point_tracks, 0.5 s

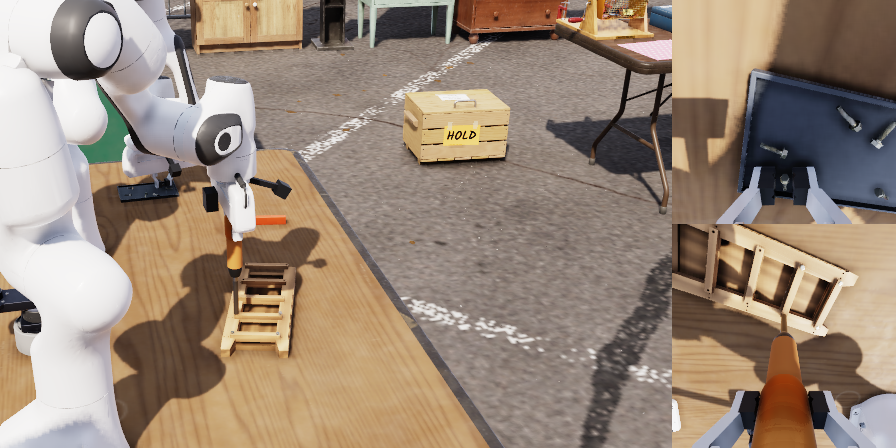R -189 7 1646, -2 90 43, 33 42 -85, 34. L -454 -111 2341, -2 90 43, -86 20 -48, 12. Camera 940, 2 -90 -43
0: (230.8, 166.5, 1.594)
1: (229.4, 220.7, 1.669)
2: (236.3, 233.1, 1.623)
10: (159.3, 137.8, 2.290)
11: (156.3, 182.0, 2.334)
12: (167.9, 179.8, 2.349)

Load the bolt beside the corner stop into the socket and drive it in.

0: (230.1, 168.6, 1.595)
1: (231.0, 226.5, 1.656)
2: (233.5, 231.1, 1.639)
10: (159.2, 137.8, 2.290)
11: (158.4, 181.6, 2.336)
12: (165.6, 180.3, 2.346)
